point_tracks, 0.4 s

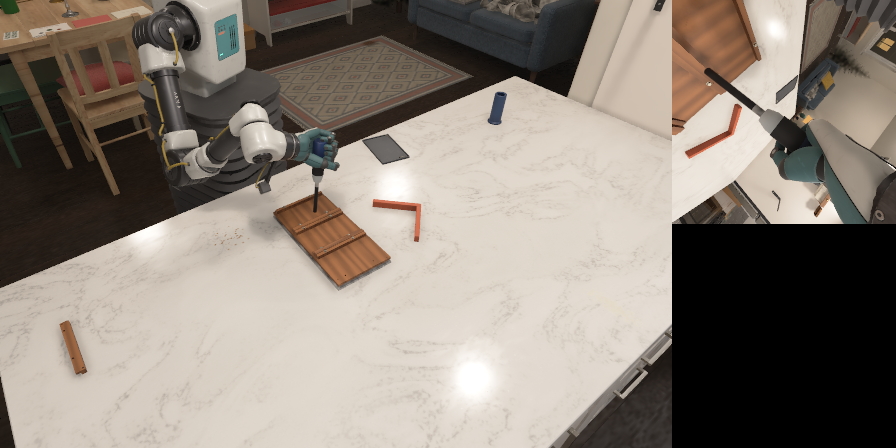R 22 -153 1120, 97 23 8, 2 -38 93, 0, tips 36 65 102, 20 36 72, 5 35 71, -9 31 67, -24 37 55. Base. Camera 832, -1 -74 -67
0: (295.3, 147.4, 1.111)
1: (344.0, 160.5, 1.111)
2: (344.0, 158.4, 1.129)
3: (0.036, 0.065, 0.102)
4: (0.020, 0.036, 0.072)
5: (0.005, 0.035, 0.071)
6: (-0.009, 0.031, 0.067)
7: (-0.024, 0.037, 0.055)
base: (0.000, 0.000, 0.000)

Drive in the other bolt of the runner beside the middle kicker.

0: (303.0, 151.4, 1.113)
1: (352.4, 161.1, 1.109)
2: (352.5, 157.7, 1.126)
3: (0.034, 0.074, 0.097)
4: (0.021, 0.044, 0.052)
5: (0.004, 0.044, 0.053)
6: (-0.010, 0.041, 0.046)
7: (-0.019, 0.039, 0.058)
